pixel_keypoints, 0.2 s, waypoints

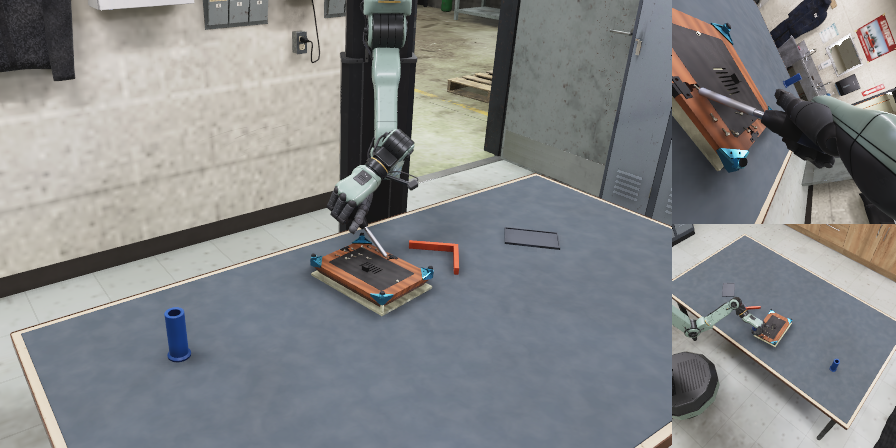R 9 4 1686, -45 78 45, -54 17 -83, 0, tips 80 115 94, 28 48 100, 7 42 87, -15 41 77. Base. Camera 836, 1 -90 -44

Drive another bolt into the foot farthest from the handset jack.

R534442482508487487504489487t499499502i500500490m500503492r500503495 B499500500
